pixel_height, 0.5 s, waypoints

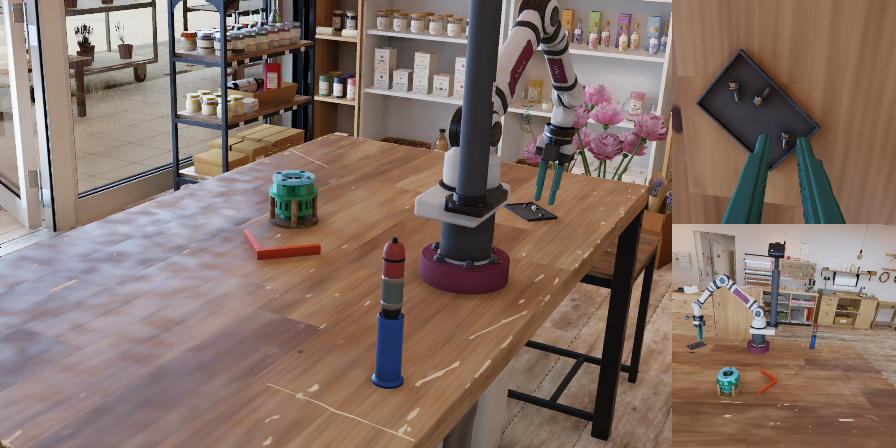R 500 616 1973, -10 99 5, 84 11 -53, 22. Camera 665, 1 33 94, 100 -3 0

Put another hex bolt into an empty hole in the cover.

R543199043500500500500
